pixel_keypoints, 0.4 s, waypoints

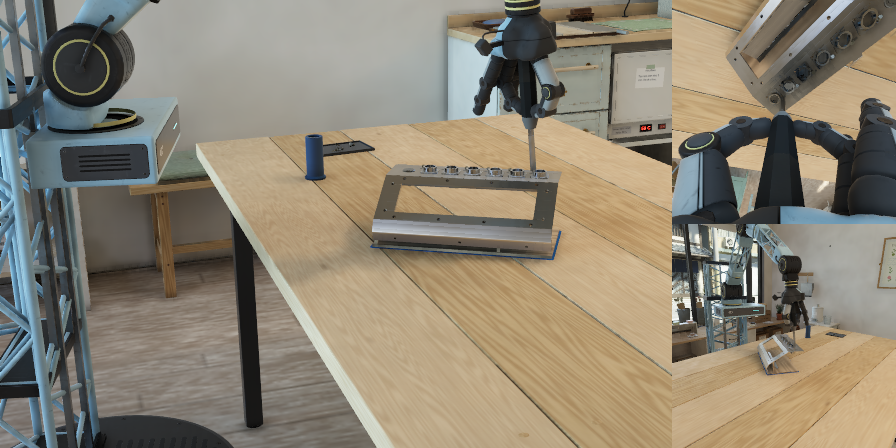R 340 -195 1747, 12 93 36, -47 -26 84, 21, tips 0 -26 158, 30 106 171, 0 19 160, -30 94 176. Camera 579, -3 -95 -31

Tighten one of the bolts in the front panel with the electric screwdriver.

R704236494702339502694334494t500512495i500500500m500479487r500501500
